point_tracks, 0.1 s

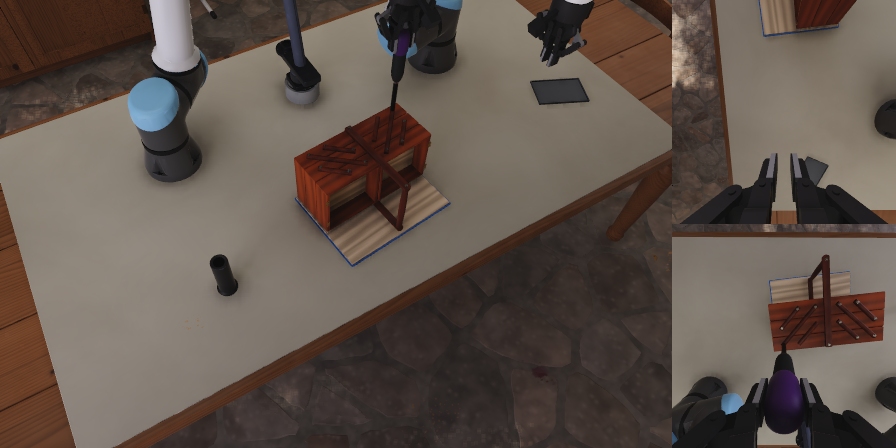R 139 -390 1140, 0 55 83, -87 41 -28, 34. L 478 -379 1205, 0 55 84, -49 -73 48, 14. Camera 1119, 0 -55 -83
0: (407.5, -14.4, 1.040)
1: (411.7, 33.8, 1.148)
2: (390.1, 42.0, 1.133)
10: (569.4, 5.0, 1.105)
11: (544.8, 48.3, 1.213)
12: (555.2, 57.1, 1.197)

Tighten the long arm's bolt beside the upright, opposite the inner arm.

0: (407.4, -12.2, 1.043)
1: (409.6, 36.3, 1.150)
2: (391.9, 43.0, 1.138)
10: (569.4, 5.1, 1.105)
11: (544.8, 48.3, 1.213)
12: (555.2, 57.1, 1.197)
